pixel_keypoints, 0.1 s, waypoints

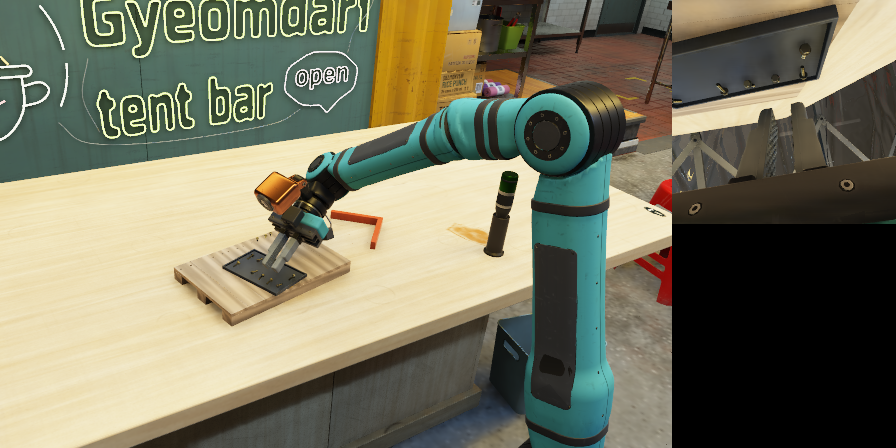R -125 78 1221, -51 79 -34, 82 32 -47, 14. Base. Camera 725, 7 -88 -47

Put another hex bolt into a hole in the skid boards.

R468490502430557502443566502 B500499500
